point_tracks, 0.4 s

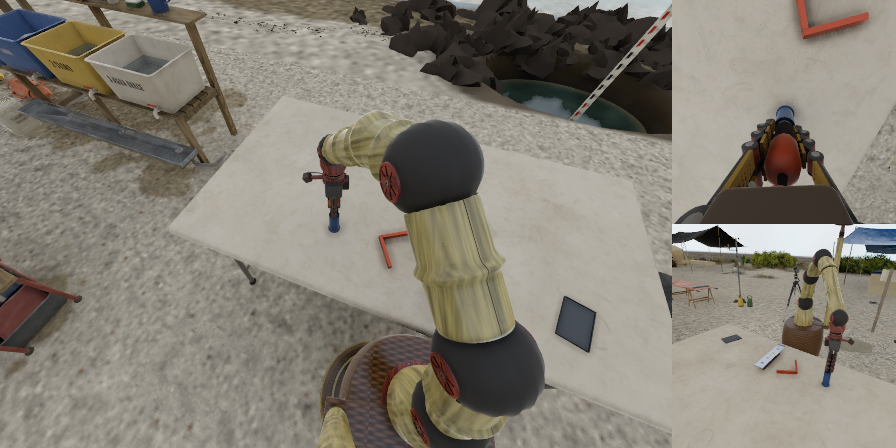R -7 -55 907, 0 51 86, 0 86 -51, 31. Base. Camera 873, 0 -53 -85
0: (332.8, 186.5, 0.804)
1: (333.1, 201.9, 0.920)
2: (333.1, 213.7, 0.894)
base: (0.000, 0.000, 0.000)

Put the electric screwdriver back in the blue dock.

0: (332.9, 186.8, 0.806)
1: (333.1, 199.4, 0.928)
2: (333.1, 217.0, 0.890)
